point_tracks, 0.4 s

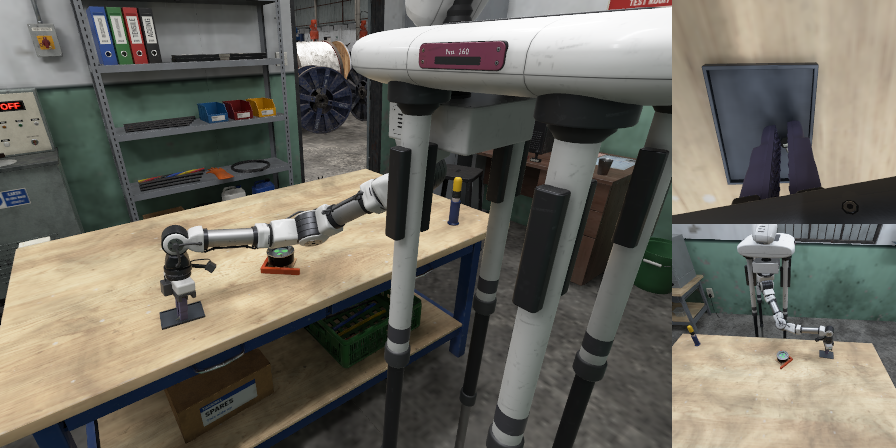R -427 250 1059, -6 93 35, 64 31 -70, 8. Base. Camera 678, -2 -91 -42
0: (177.8, 274.7, 1.016)
1: (179.7, 310.5, 1.069)
2: (183.3, 315.3, 1.049)
base: (0.000, 0.000, 0.000)

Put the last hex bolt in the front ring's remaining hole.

0: (176.7, 269.4, 1.011)
1: (179.2, 306.4, 1.060)
2: (181.8, 309.7, 1.046)
